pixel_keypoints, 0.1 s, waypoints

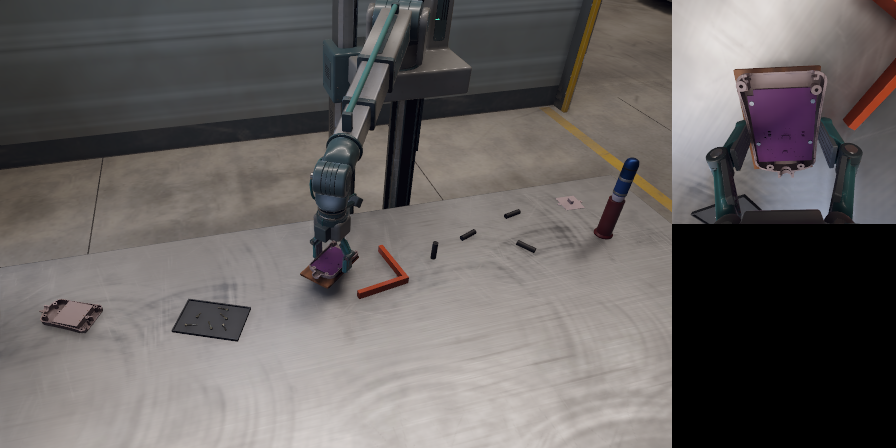R -9 85 1246, 0 79 62, 82 35 -45, 71. Base. Camera 888, 1 -79 -62

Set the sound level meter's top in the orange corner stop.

R500490501489537504511564498
